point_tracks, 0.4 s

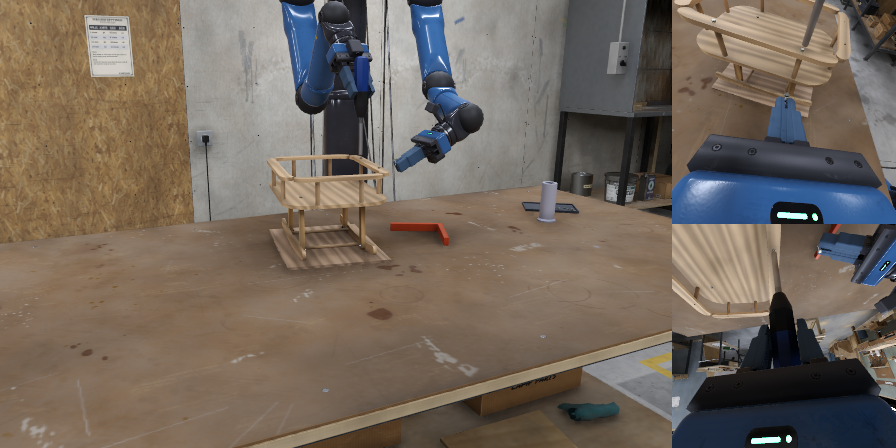R 59 -314 1354, 29 90 -32, 89 -12 44, 36. L 161 -147 1423, -80 56 -20, -39 -24 89, 2. Base. Camera 406, 0 -96 -26
0: (345.3, 49.2, 1.393)
1: (349.7, 90.3, 1.342)
2: (370.4, 89.8, 1.367)
10: (436.9, 138.4, 1.448)
11: (397.6, 163.2, 1.433)
12: (401.9, 164.6, 1.414)
base: (0.000, 0.000, 0.000)

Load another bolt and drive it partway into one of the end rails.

0: (346.2, 46.1, 1.393)
1: (357.3, 86.9, 1.349)
2: (364.8, 86.7, 1.358)
10: (436.1, 138.8, 1.451)
11: (397.6, 163.8, 1.433)
12: (401.8, 165.1, 1.416)
